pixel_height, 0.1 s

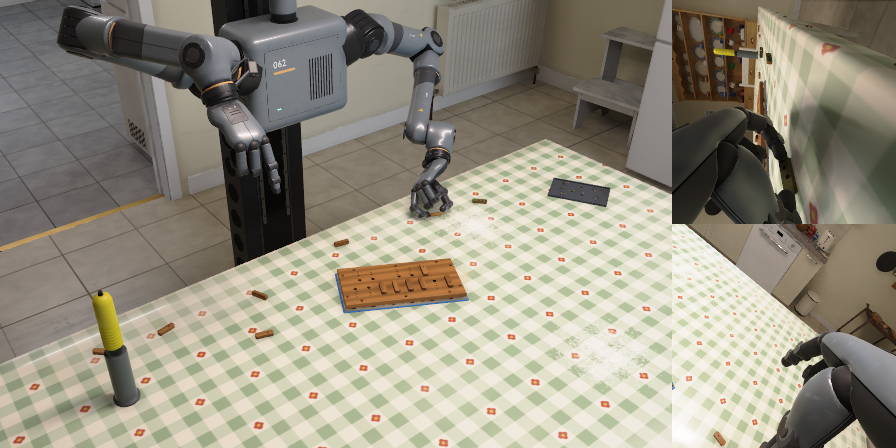R -158 604 1087, 0 100 0, 58 0 -81, 71, tips 17 -13 122, 29 105 124, 6 44 75, -13 40 67. L 238 940 1476, 36 69 -63, 80 13 59, 18, tips 16 -23 108, 26 -70 108, 6 -44 66, -13 -42 58. Base. Camera 950, -1 55 84, 100 2 0

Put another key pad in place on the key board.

R252175346500500500501t500500500i500500500m500500500r500500501 L435214007500500501485t502497499i500502500m500500500r500501501 B500500500
